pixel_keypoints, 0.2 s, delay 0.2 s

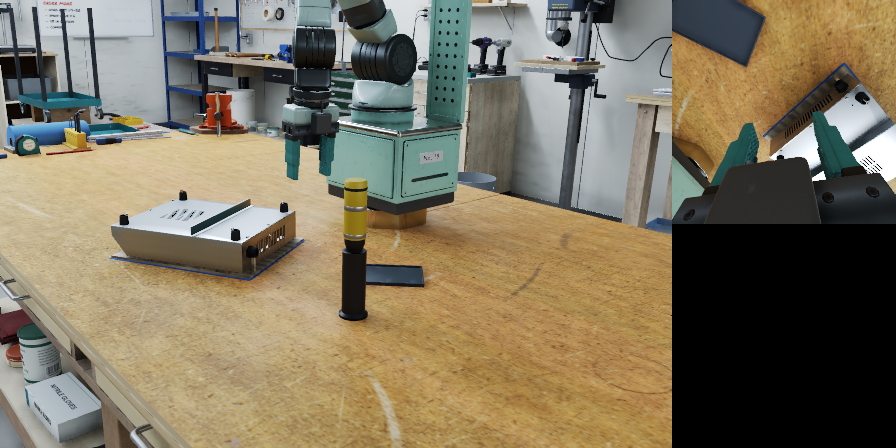R -51 -101 1246, -5 94 33, -83 14 -53, 60. Camera 1217, 1 -96 -29

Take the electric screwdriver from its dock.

R492309421510410418468414425
